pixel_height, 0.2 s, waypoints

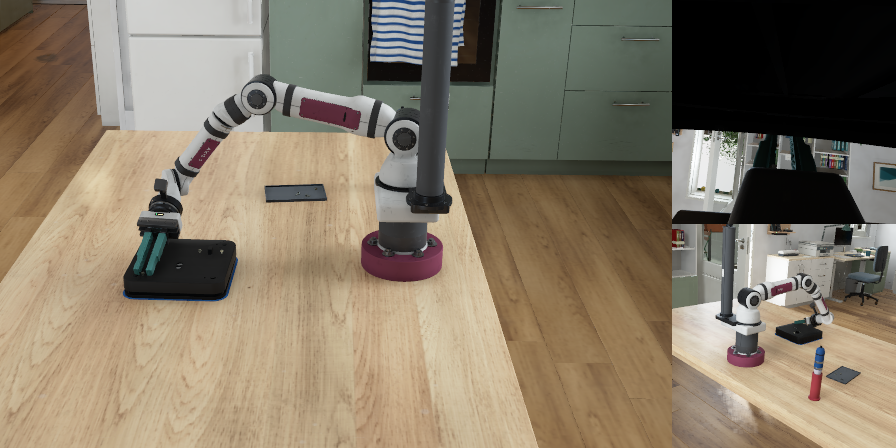R -365 841 1667, -13 38 -92, 99 0 -14, 13. Camera 893, 0 41 91, 100 -1 0

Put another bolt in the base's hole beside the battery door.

R143264058500500500500
